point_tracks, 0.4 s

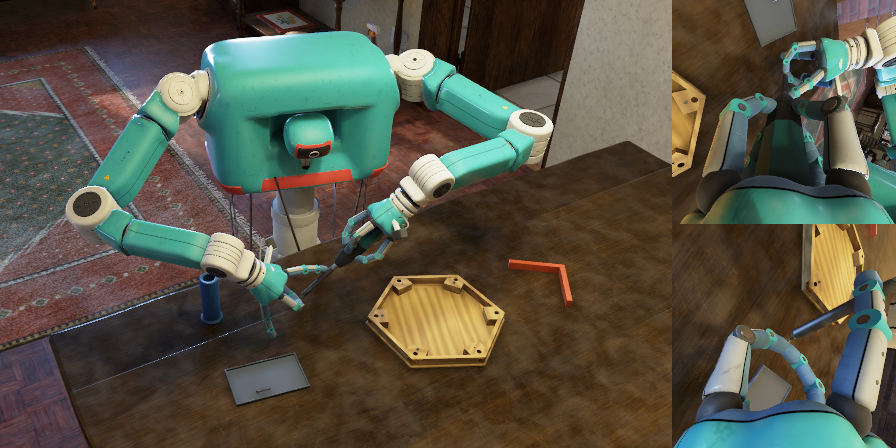R -75 162 1508, 65 48 59, 43 41 -80, 0, tips 0 -4 111, 85 0 116, 0 5 111, -86 0 117. L 36 52 1473, -70 67 25, -42 -11 -90, 26, tips 0 20 121, 20 0 122, 0 -20 122, -20 0 122. Base. Camera 1104, 4 -81 -58
0: (256.9, 276.4, 1.437)
1: (296.6, 299.3, 1.516)
2: (300.4, 304.1, 1.500)
3: (0.000, -0.004, 0.111)
4: (0.085, 0.000, 0.116)
5: (0.000, 0.005, 0.111)
6: (-0.086, 0.000, 0.117)
10: (395.8, 208.7, 1.443)
11: (348.0, 247.8, 1.452)
12: (357.2, 249.6, 1.494)
13: (0.000, 0.020, 0.121)
14: (0.020, 0.000, 0.122)
15: (0.000, -0.020, 0.122)
16: (-0.020, 0.000, 0.122)
base: (0.000, 0.000, 0.000)

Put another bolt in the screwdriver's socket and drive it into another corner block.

0: (256.9, 276.3, 1.437)
1: (296.6, 299.2, 1.516)
2: (300.5, 304.0, 1.500)
3: (0.000, -0.002, 0.109)
5: (0.000, -0.001, 0.106)
6: (-0.085, 0.000, 0.117)
10: (395.6, 208.1, 1.443)
11: (348.3, 246.1, 1.461)
12: (357.0, 250.7, 1.484)
13: (0.000, -0.008, 0.102)
14: (-0.020, -0.004, 0.088)
15: (0.000, 0.022, 0.086)
16: (0.021, -0.004, 0.087)
